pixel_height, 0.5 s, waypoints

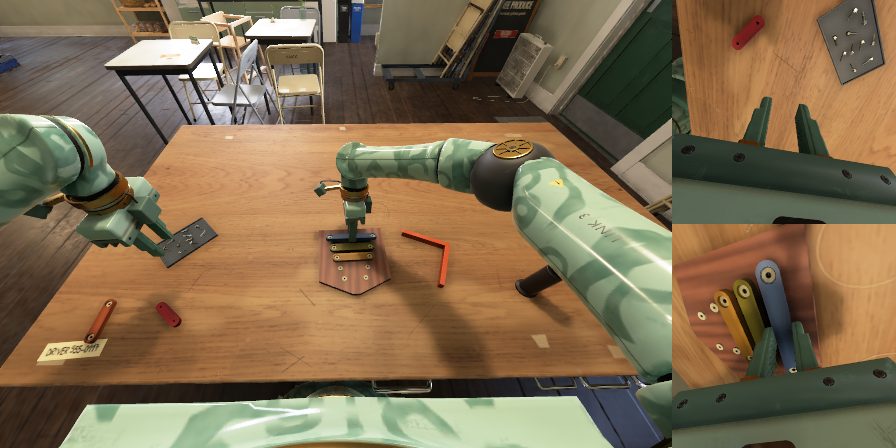R 45 520 356, 1 96 -28, -5 28 96, 20. L -343 372 234, 0 100 0, -5 0 100, 29. Base. Camera 553, 0 80 60, 100 0 0

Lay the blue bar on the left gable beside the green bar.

R351233032500500500515 L160242182
